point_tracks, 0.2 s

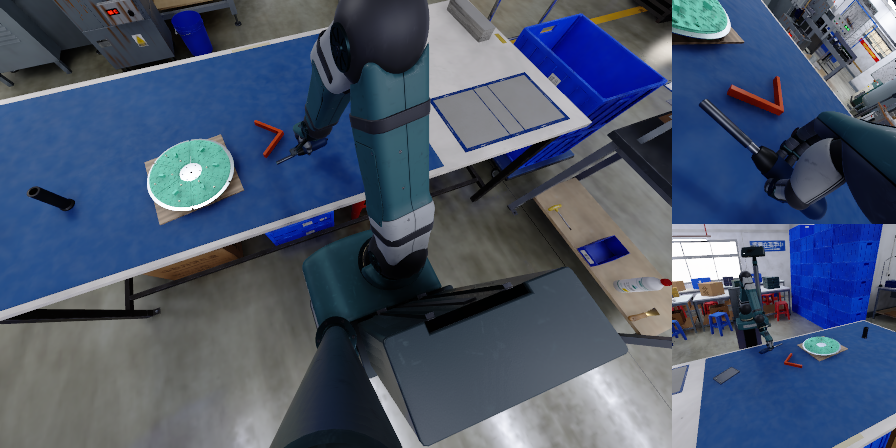R -107 -271 804, 5 34 94, -51 -80 32, 24, tips 15 29 123, 21 67 125, 5 68 125. Base. Camera 721, 0 -36 -93
0: (298.6, 121.9, 0.692)
1: (308.1, 151.7, 0.797)
2: (302.4, 143.3, 0.811)
3: (0.015, 0.029, 0.123)
4: (0.021, 0.067, 0.125)
5: (0.005, 0.068, 0.125)
base: (0.000, 0.000, 0.000)

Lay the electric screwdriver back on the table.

0: (298.8, 123.3, 0.697)
1: (307.1, 151.3, 0.805)
2: (303.4, 145.7, 0.814)
3: (0.018, 0.053, 0.115)
4: (0.020, 0.050, 0.120)
5: (0.005, 0.059, 0.121)
